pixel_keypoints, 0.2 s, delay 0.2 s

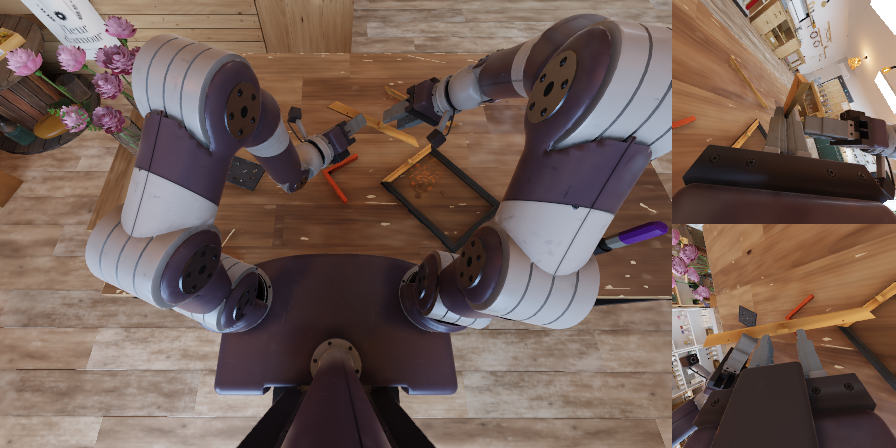R 138 -244 618, -55 -2 83, 83 12 55, 36. L 52 -241 623, 65 -62 43, 56 0 -83, 4. Base. Head 0 68. Camera 752, 0 -37 -93

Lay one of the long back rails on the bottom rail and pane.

R593319534541340529558352528 L487384500523345505519348496 B500500500
